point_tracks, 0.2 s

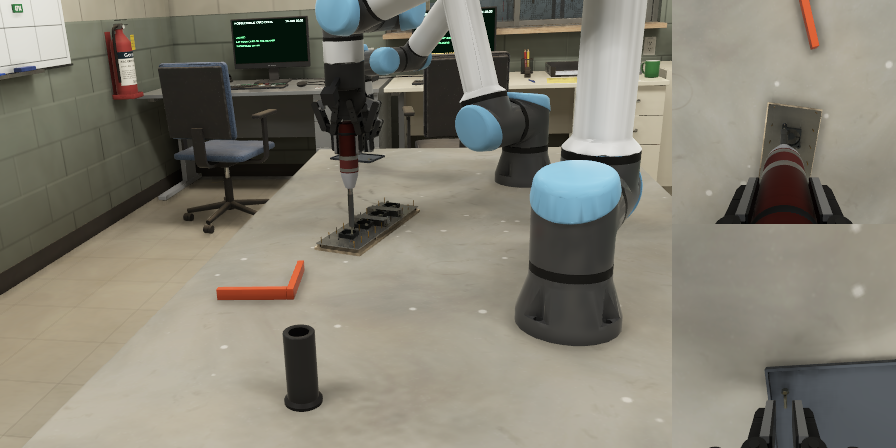R 99 -250 2079, 14 96 23, -76 -4 64, 12. L 23 -159 1284, 5 95 31, -93 -6 35, 36. Camera 463, -5 -95 -31
0: (361.6, 104.0, 2.051)
1: (370.8, 142.6, 2.068)
2: (362.6, 142.9, 2.089)
10: (343.8, 77.0, 1.246)
11: (333.3, 140.2, 1.293)
12: (360.7, 140.7, 1.274)

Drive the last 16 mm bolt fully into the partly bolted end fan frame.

0: (362.2, 108.3, 2.054)
1: (371.4, 146.7, 2.072)
2: (363.2, 147.0, 2.092)
10: (343.6, 76.9, 1.246)
11: (335.3, 140.2, 1.292)
12: (358.2, 140.6, 1.276)
